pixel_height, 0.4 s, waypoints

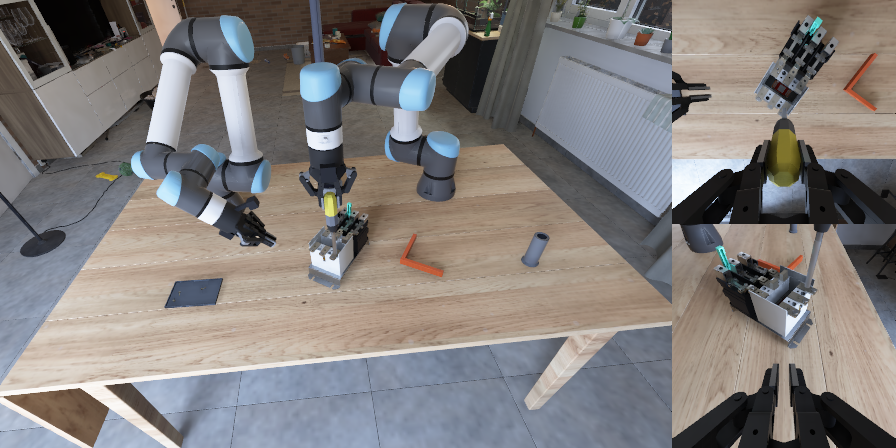R -230 609 665, 71 70 5, 8 -1 -100, 11. L -41 457 632, 0 100 1, 100 0 8, 30. Camera 760, -4 65 76, 100 6 0

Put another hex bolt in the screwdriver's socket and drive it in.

R266238151500500500500 L329199298500500500470
